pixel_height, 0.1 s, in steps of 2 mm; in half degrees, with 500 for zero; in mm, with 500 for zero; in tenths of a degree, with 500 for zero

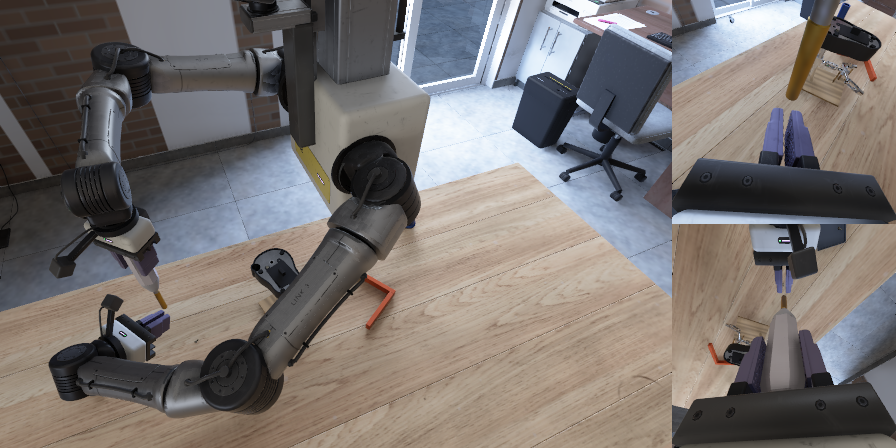R -344 585 444, 0 100 1, -93 0 37, 34. L -355 774 427, 50 38 78, 84 0 -54, 7. Base. Camera 1701, 1 73 68, 100 -2 0

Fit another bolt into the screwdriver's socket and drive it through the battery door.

R137259559500500500466 L156326461512500493502 B500500500
